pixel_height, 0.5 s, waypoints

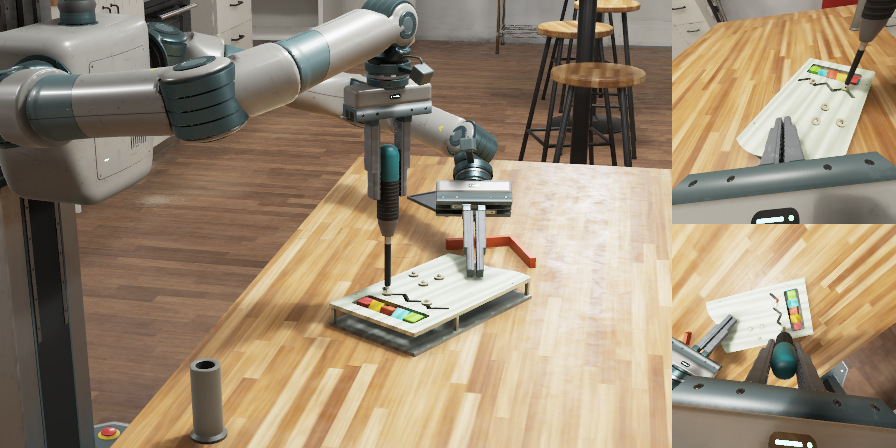R 74 507 1671, 0 100 0, -90 0 -43, 35. L 224 665 1738, -6 61 -79, -100 0 7, 4. Base. Camera 720, 0 32 95, 100 1 0

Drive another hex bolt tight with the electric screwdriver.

R386194204500501500465 L474269051501500500503 B500500500
